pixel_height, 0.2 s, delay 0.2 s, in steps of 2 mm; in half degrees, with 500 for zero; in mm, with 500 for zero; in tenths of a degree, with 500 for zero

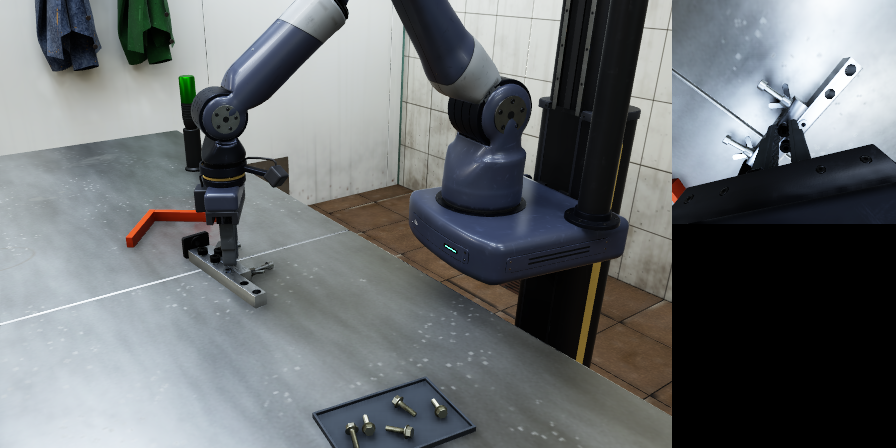R -167 422 874, 0 100 0, 5 0 -100, 16. Base. Camera 1218, 0 39 92, 100 0 0

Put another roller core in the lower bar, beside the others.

R230254398500500500514
